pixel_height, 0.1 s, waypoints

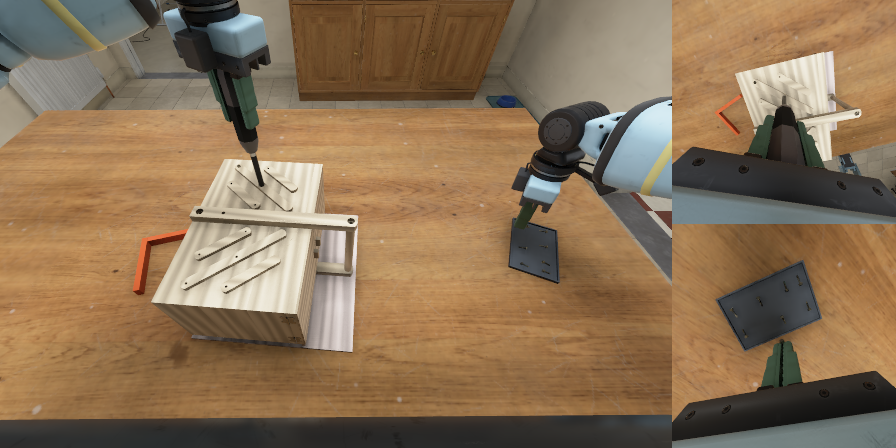R 396 464 378, 5 99 -15, -56 -9 -82, 2. L -139 220 378, 0 100 0, 86 0 -50, 29. Base. Camera 529, 0 78 62, 100 0 0

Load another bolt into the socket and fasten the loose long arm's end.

R517223075489515495498 L241117304500500500471 B500500500
